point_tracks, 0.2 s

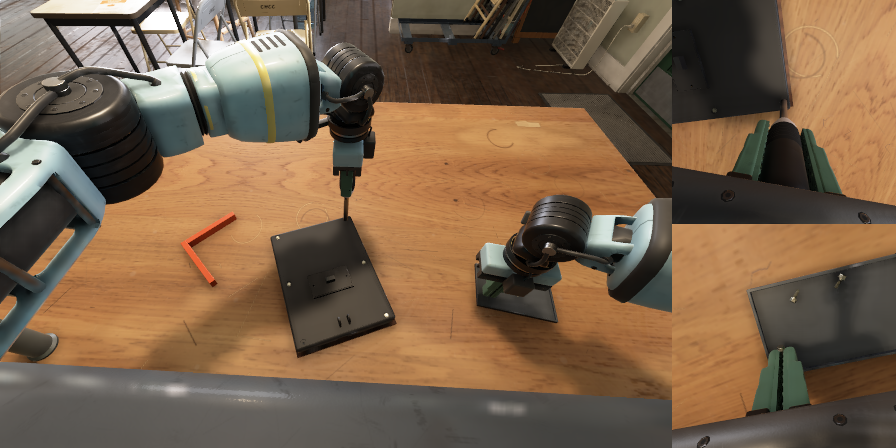R 305 130 560, 1 60 80, 97 18 -14, 2. L 21 -81 566, 0 59 81, 5 -81 59, 31. Base. Head 3 54. Camera 557, 0 -59 -81
0: (521.9, 258.8, 0.464)
1: (484.2, 287.8, 0.562)
2: (496.0, 290.2, 0.559)
10: (347.8, 131.0, 0.469)
11: (345.8, 173.4, 0.581)
12: (345.1, 191.9, 0.551)
base: (0.000, 0.000, 0.000)
head: (0.051, 0.941)

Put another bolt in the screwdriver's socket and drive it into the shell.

0: (533.9, 248.1, 0.437)
1: (491.0, 280.4, 0.535)
2: (504.6, 283.1, 0.532)
10: (347.7, 132.7, 0.473)
11: (345.5, 179.8, 0.576)
12: (345.2, 187.2, 0.564)
